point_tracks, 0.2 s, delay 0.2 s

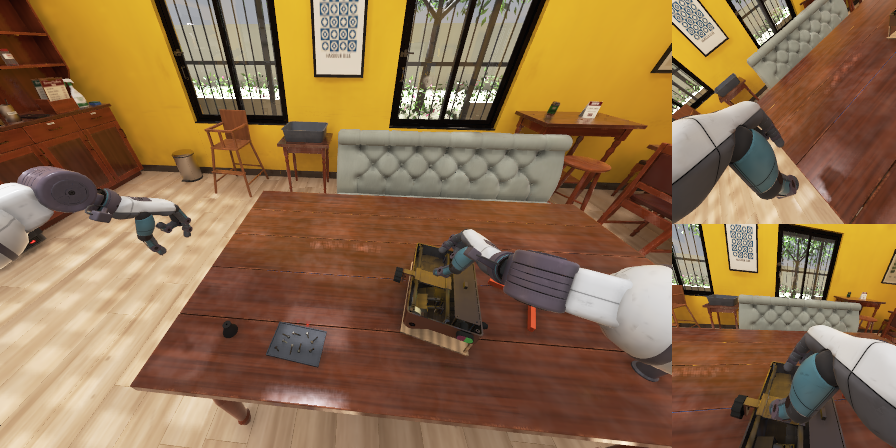R 293 98 618, -35 45 82, 44 -70 56, 37, tips 21 19 153, 21 97 155, 8 54 93. L -469 46 648, 0 79 62, -42 56 -71, 36, tips 21 -19 153, 21 -97 155, 9 -55 92. Base. Head 0 38. Camera 661, 0 -79 -62
0: (479.2, 242.1, 0.519)
1: (439.2, 266.8, 0.602)
2: (442.8, 250.7, 0.634)
3: (0.021, 0.019, 0.153)
4: (0.021, 0.097, 0.155)
5: (0.008, 0.054, 0.093)
10: (151.7, 204.3, 0.574)
11: (163.5, 245.2, 0.628)
12: (181.7, 233.2, 0.668)
13: (0.021, -0.019, 0.153)
14: (0.021, -0.097, 0.155)
15: (0.009, -0.055, 0.092)
base: (0.000, 0.000, 0.000)
head: (0.000, 0.664)

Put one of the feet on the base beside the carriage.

0: (479.8, 242.3, 0.519)
1: (439.7, 267.0, 0.602)
2: (443.3, 250.8, 0.634)
10: (151.9, 204.2, 0.573)
11: (163.7, 245.1, 0.627)
12: (181.9, 233.1, 0.667)
13: (0.022, -0.018, 0.153)
14: (0.021, -0.098, 0.155)
15: (0.009, -0.054, 0.093)
base: (-0.010, -0.022, -0.002)
head: (-0.002, 0.666)
